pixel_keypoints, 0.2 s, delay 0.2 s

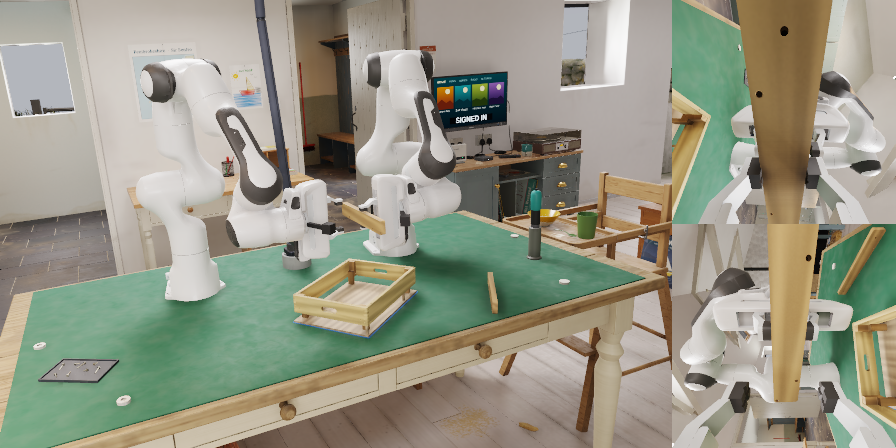R 6 -20 1447, 91 -15 38, 5 96 27, 60. L 74 -18 1443, -91 20 -37, -9 -95 -30, 34. Camera 650, -6 -96 -27

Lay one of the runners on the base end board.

R430480456478474468469519459 L565462522530495534536511540
